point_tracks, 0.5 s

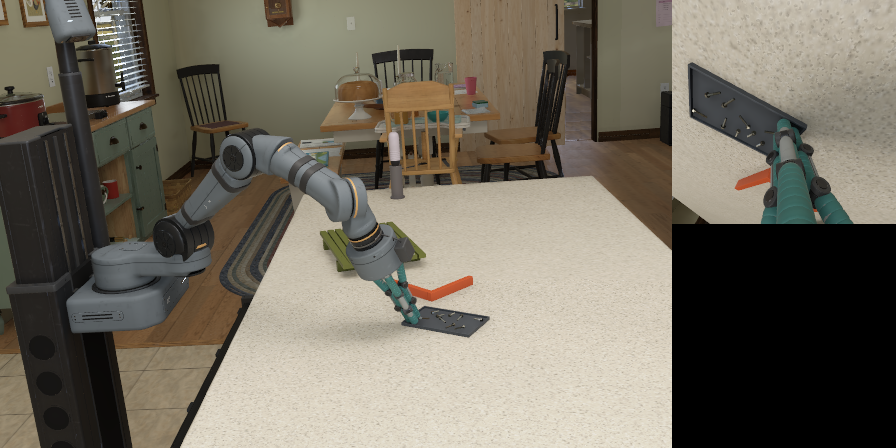R 151 183 1577, 45 77 45, -70 62 -35, 3. Base. Camera 631, -8 -96 -27
0: (385.3, 270.2, 1.523)
1: (414.7, 311.1, 1.581)
2: (407.1, 318.6, 1.573)
base: (0.000, 0.000, 0.000)

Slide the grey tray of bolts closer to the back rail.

0: (336.3, 283.8, 1.493)
1: (358.9, 326.8, 1.560)
2: (351.1, 335.5, 1.545)
